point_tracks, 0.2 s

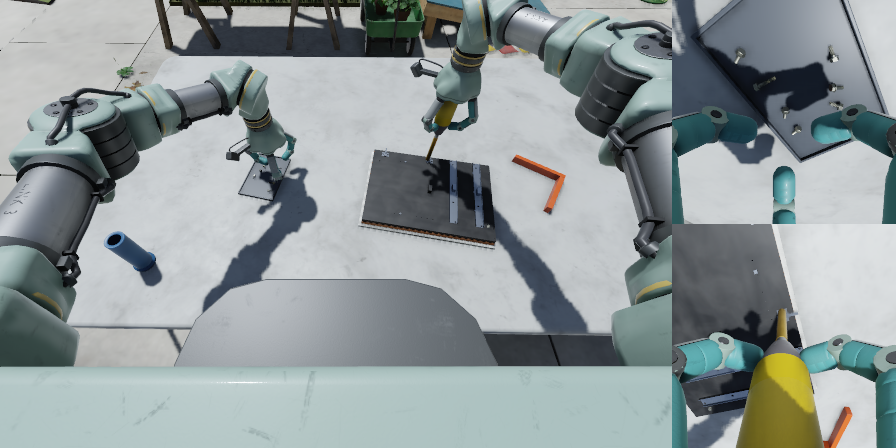R 251 -233 697, 0 52 86, 83 -47 29, 28, tips 0 -25 132, 18 10 132, -17 10 132. L -156 -154 773, 8 46 89, -96 -21 19, 43, tips 0 30 133, 26 -15 133, -26 -15 133. Base. Head 0 59. Camera 1375, 0 -52 -86
0: (458.7, 77.4, 0.594)
1: (433.1, 128.8, 0.690)
2: (447.8, 121.3, 0.704)
3: (0.000, -0.025, 0.132)
4: (0.018, 0.010, 0.132)
5: (-0.017, 0.010, 0.132)
10: (262.6, 131.4, 0.667)
11: (265.1, 162.7, 0.780)
12: (287.2, 166.9, 0.767)
13: (0.000, 0.030, 0.133)
14: (0.026, -0.015, 0.133)
15: (-0.026, -0.015, 0.133)
base: (0.000, 0.000, 0.000)
head: (0.000, 1.021)

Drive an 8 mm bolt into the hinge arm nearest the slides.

0: (458.1, 77.3, 0.593)
1: (435.0, 127.6, 0.691)
2: (445.1, 122.4, 0.701)
3: (0.001, -0.004, 0.118)
4: (-0.008, -0.008, 0.105)
5: (0.005, -0.002, 0.114)
10: (262.6, 131.4, 0.667)
11: (265.1, 162.7, 0.779)
12: (287.2, 166.9, 0.767)
